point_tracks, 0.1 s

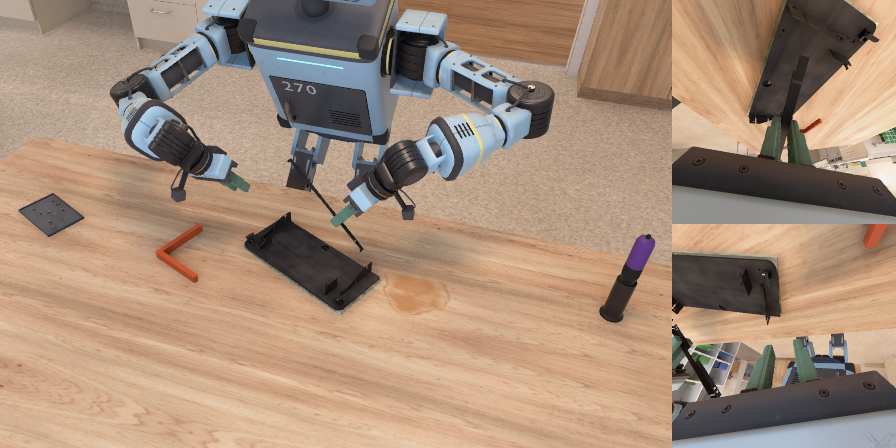R -222 -87 1327, 51 36 78, -80 -12 58, 27. L 7 -11 1267, -63 52 58, -46 35 -82, 11. Base. Camera 942, 1 -76 -65
0: (201.2, 161.6, 1.234)
1: (245.0, 185.5, 1.314)
2: (230.5, 183.8, 1.341)
10: (375.0, 187.2, 1.197)
11: (335.0, 220.5, 1.254)
12: (341.6, 215.7, 1.279)
base: (0.000, 0.000, 0.000)

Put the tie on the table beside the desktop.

0: (220.3, 164.8, 1.221)
1: (264.1, 183.3, 1.304)
2: (252.5, 185.0, 1.324)
10: (365.4, 182.5, 1.213)
11: (323.3, 211.6, 1.269)
12: (330.3, 210.5, 1.290)
